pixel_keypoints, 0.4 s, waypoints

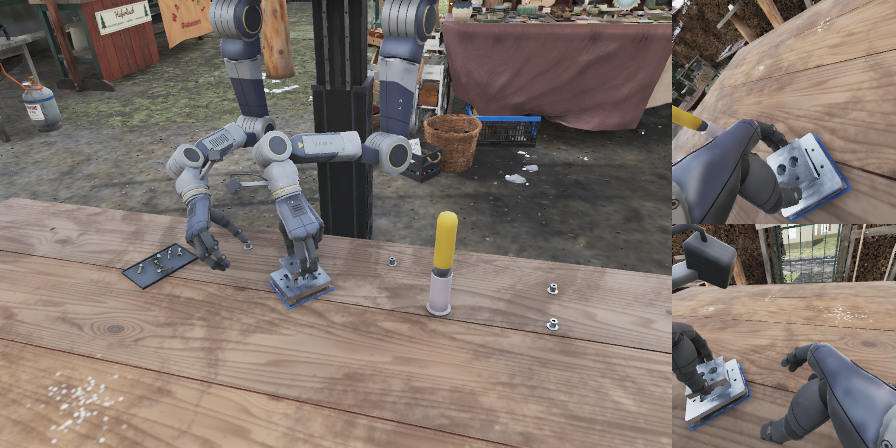R -226 57 1028, 68 70 23, -26 52 -81, 83, tips 15 -2 124, 24 95 126, 7 96 126, -10 40 66, -21 39 59. L -79 78 995, 4 84 54, -52 -44 73, 55, tips 15 -13 124, 23 -83 125, 6 -83 125, -10 -43 56, -22 -41 51. Base. Camera 662, -4 -84 -54

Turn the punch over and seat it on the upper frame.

R356480500407518503385559497t500499500i500500500m500500500r500500499l500500500 L457484502455545496468567507t503464491i499519497m499520495r500500500l500500500 B500500500
